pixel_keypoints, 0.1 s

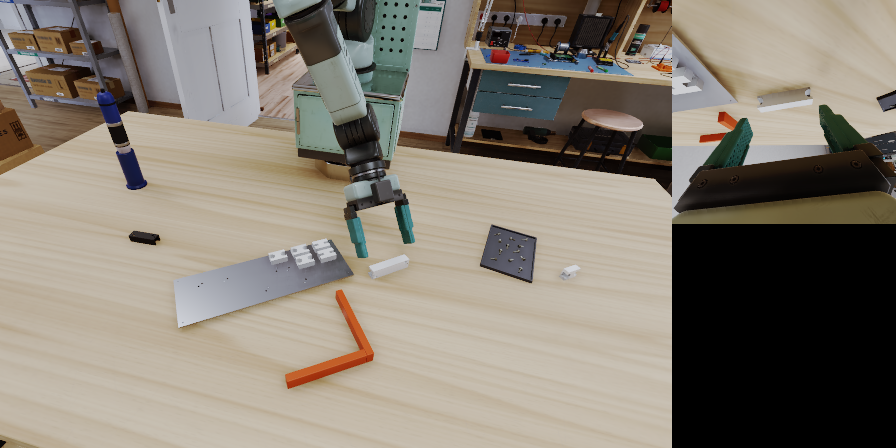R 93 38 660, 24 97 3, 90 -24 37, 91. Camera 1247, 3 -79 -61

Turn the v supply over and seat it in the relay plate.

R533437504523541503573517502
